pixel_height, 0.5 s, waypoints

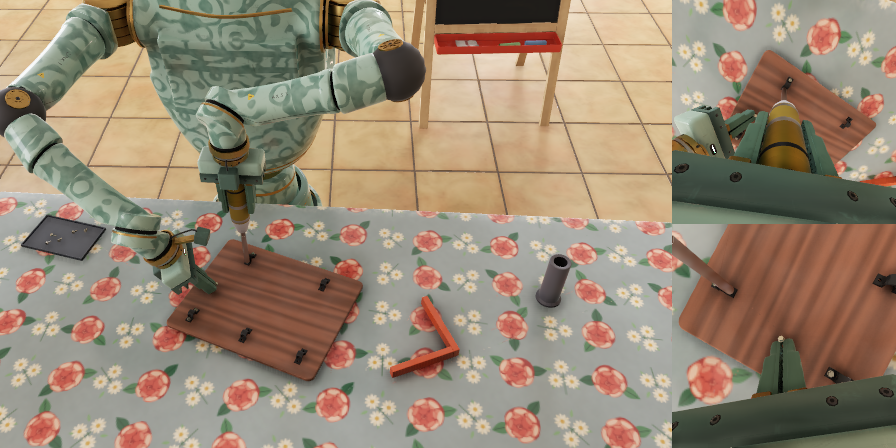R -260 987 816, 45 88 12, 27 0 -96, 2. L -192 840 887, 0 100 -1, 100 0 -8, 37. Base. Camera 1012, -1 71 71, 100 1 0

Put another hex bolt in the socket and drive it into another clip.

R208286019499498500498 L238206168500500500490 B500500500
